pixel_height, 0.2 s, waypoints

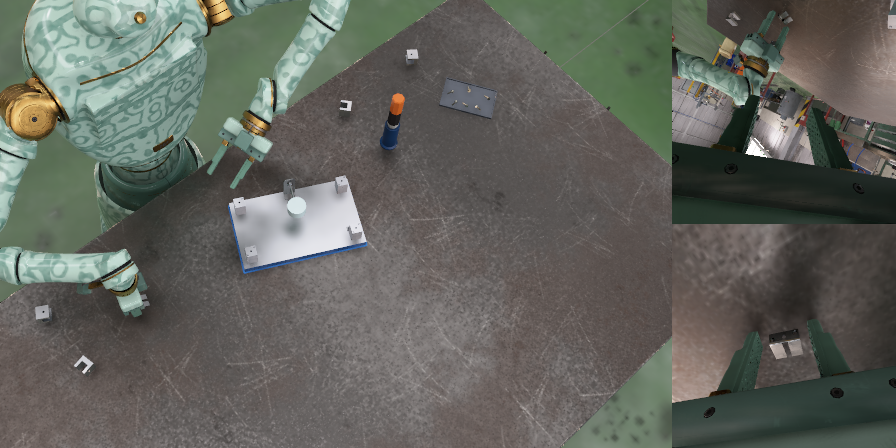R -380 1773 617, -1 100 0, -42 0 91, 47. L -163 1538 833, -51 49 -71, 86 25 -44, 49. Base. Camera 1795, 5 90 42, 100 -6 0

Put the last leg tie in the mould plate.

R132301018500500500460 L222175257501500500500 B500500500
